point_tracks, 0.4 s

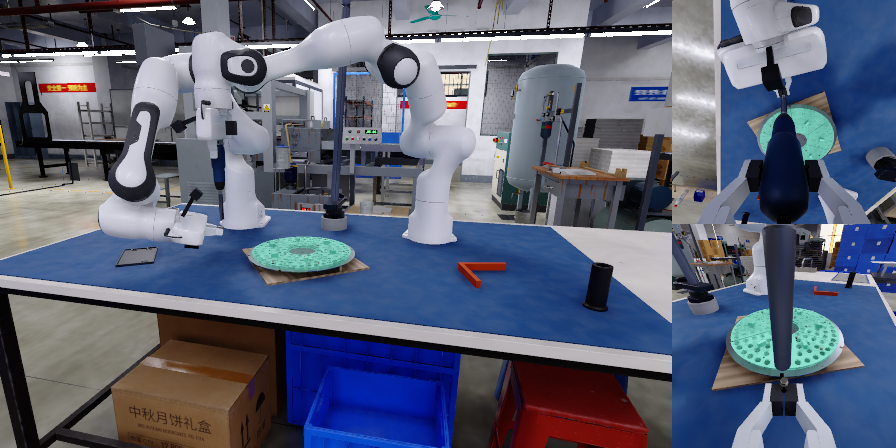R -321 18 1045, 95 11 30, 26 24 -93, 2. L -310 -186 998, -1 97 24, -3 -24 97, 36. Camera 380, 1 -97 -24
0: (170.0, 224.8, 1.010)
1: (217.5, 228.6, 1.055)
2: (217.3, 230.7, 1.035)
10: (212.8, 103.7, 0.970)
11: (218.9, 151.2, 1.026)
12: (213.0, 152.5, 0.971)

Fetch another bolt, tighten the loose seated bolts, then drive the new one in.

0: (170.0, 224.8, 1.010)
1: (217.4, 228.7, 1.054)
2: (217.2, 230.6, 1.036)
10: (212.7, 107.8, 0.971)
11: (218.4, 155.1, 1.023)
12: (213.5, 156.4, 0.978)
